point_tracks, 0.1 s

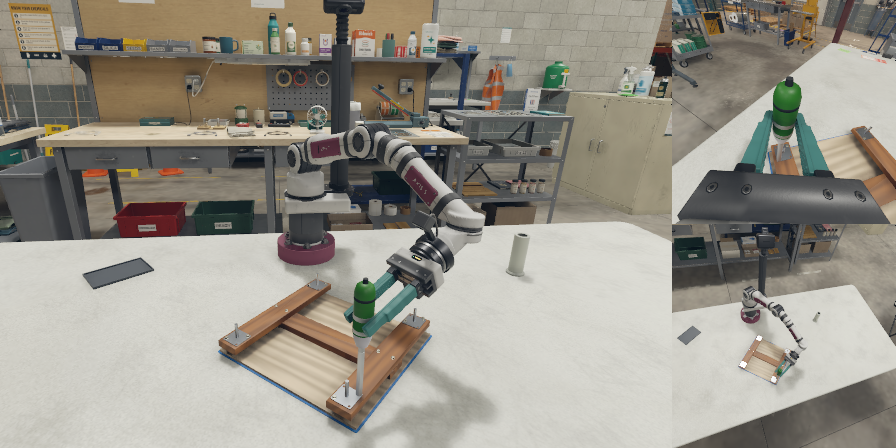R 37 140 586, -73 56 -38, -61 -30 74, 31. Camera 1278, 2 -93 -36
0: (415.0, 269.3, 0.631)
1: (372.4, 327.9, 0.567)
2: (349.5, 311.2, 0.605)

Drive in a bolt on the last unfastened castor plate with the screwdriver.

0: (414.5, 270.5, 0.632)
1: (364.9, 324.2, 0.579)
2: (355.9, 317.6, 0.594)
